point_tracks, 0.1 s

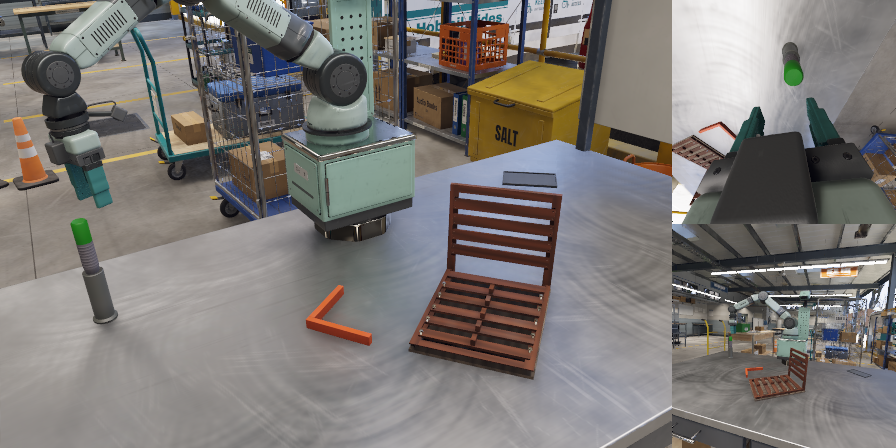R -444 -52 1052, 12 88 46, -74 -23 63, 62. Camera 656, -6 -89 -44
0: (70.9, 132.0, 0.998)
1: (103.3, 198.9, 1.027)
2: (82.2, 190.3, 1.078)

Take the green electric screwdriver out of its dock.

0: (58.2, 136.7, 0.997)
1: (90.1, 203.8, 1.029)
2: (64.3, 195.6, 1.072)
